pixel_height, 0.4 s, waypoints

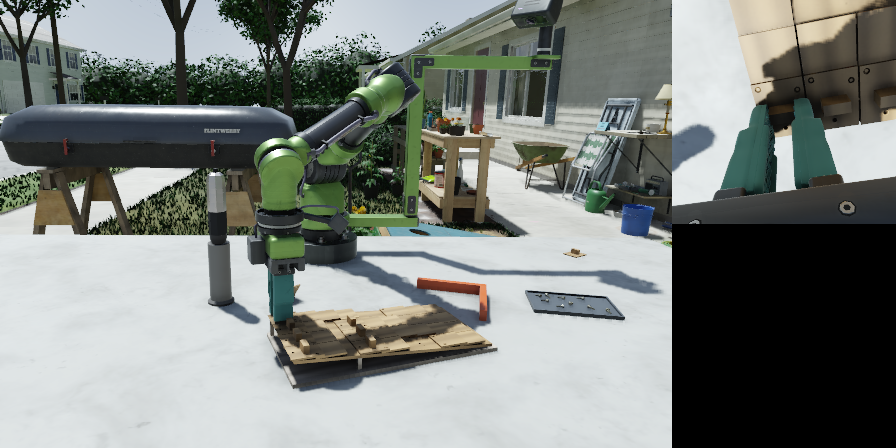R -80 305 701, 0 100 0, 34 0 -94, 17. Camera 359, 0 24 97, 100 -1 0

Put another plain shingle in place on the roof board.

R280307055500500500515
